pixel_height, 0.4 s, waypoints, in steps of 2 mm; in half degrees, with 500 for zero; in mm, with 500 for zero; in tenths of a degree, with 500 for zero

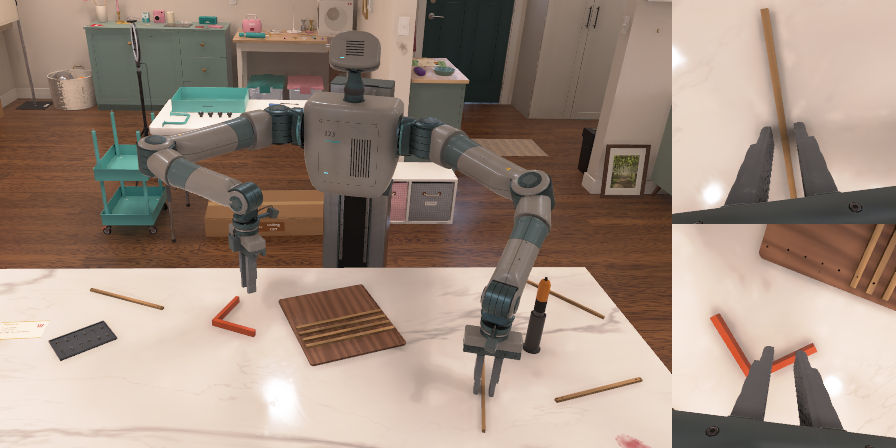R -214 886 1370, 0 100 0, 54 0 -84, 24. L 384 1000 1110, 0 100 0, -98 0 21, 24. Base. Camera 1775, 1 45 89, 100 -3 0

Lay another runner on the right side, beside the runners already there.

R248284445 L483389385500500500500
